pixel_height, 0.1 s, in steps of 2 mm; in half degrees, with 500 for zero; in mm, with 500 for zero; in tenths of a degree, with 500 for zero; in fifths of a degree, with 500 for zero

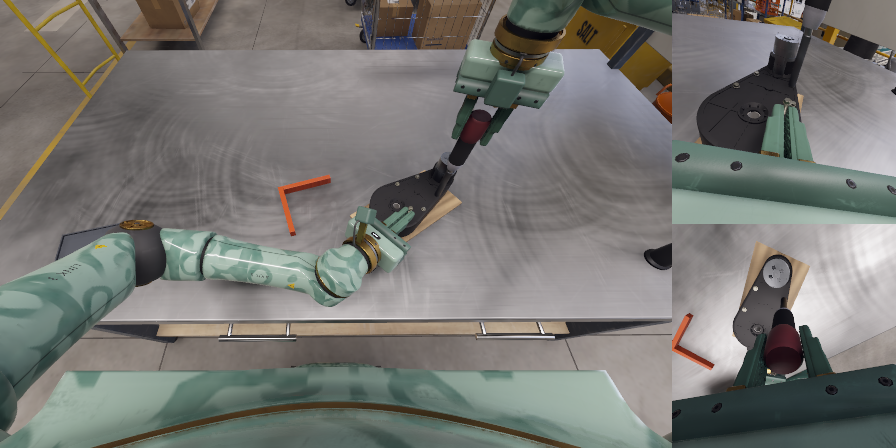R 221 293 341, 0 100 0, 94 0 -34, 34. L 141 449 280, 70 20 69, 70 -1 -71, 4. Base. Head 0 60. Camera 1287, 0 87 50, 100 0 0

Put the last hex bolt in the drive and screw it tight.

R470134495500500500490 L404216417500500500502 B500500500 E499499
